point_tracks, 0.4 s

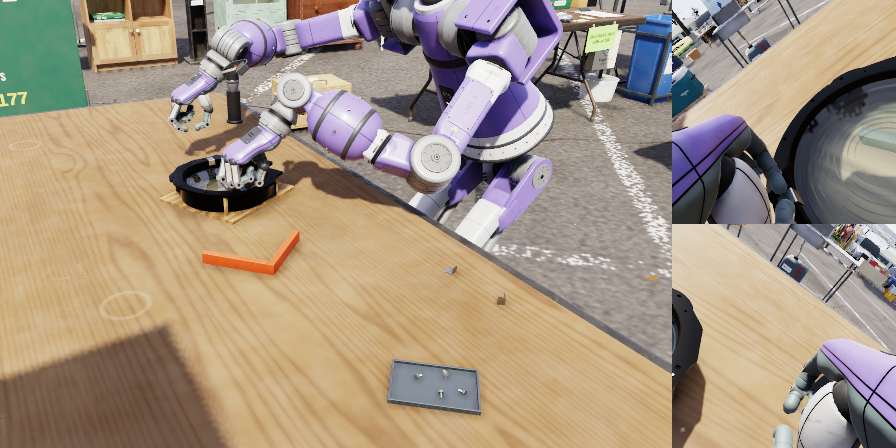R -342 -217 1405, -7 90 43, -87 16 -47, 5, tips 17 33 106, 18 62 108, 7 43 74, -10 40 66. L -186 -63 1182, -7 90 43, 87 -16 46, 1, tips 18 -34 107, 18 -56 108, 7 -43 69, -10 -41 62. Base. Camera 531, 2 -89 -45
0: (188.4, 80.3, 1.353)
1: (195.6, 130.8, 1.411)
2: (185.1, 131.7, 1.399)
3: (0.017, 0.033, 0.106)
4: (0.018, 0.062, 0.108)
5: (0.007, 0.043, 0.074)
6: (-0.010, 0.040, 0.066)
10: (241.2, 133.1, 1.130)
11: (246.4, 190.7, 1.187)
12: (236.3, 192.1, 1.177)
13: (0.018, -0.034, 0.107)
14: (0.018, -0.056, 0.108)
15: (0.007, -0.043, 0.069)
16: (-0.010, -0.041, 0.062)
base: (0.000, 0.000, 0.000)

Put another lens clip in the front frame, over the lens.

3: (0.017, 0.033, 0.107)
6: (-0.010, 0.040, 0.065)
10: (243.3, 134.3, 1.124)
11: (248.6, 192.1, 1.181)
12: (238.0, 193.6, 1.170)
13: (0.017, -0.033, 0.107)
14: (0.018, -0.058, 0.108)
16: (-0.010, -0.041, 0.061)
